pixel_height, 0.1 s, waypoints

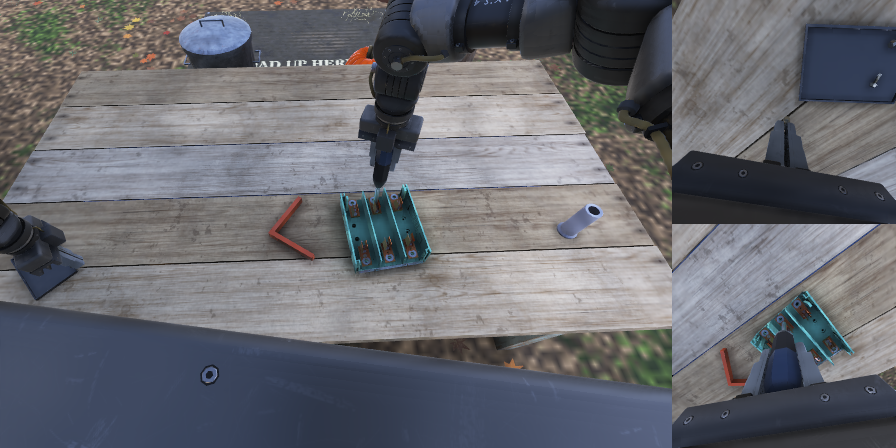R 103 506 447, 0 100 0, 95 0 -32, 33. L -587 638 270, 7 100 6, -60 -1 80, 3. Base. Head 7 60. Camera 694, 0 87 50, 100 0 0

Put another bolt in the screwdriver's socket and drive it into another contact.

R382163182500500500467 L114255067528568486497 B500500499 E499500
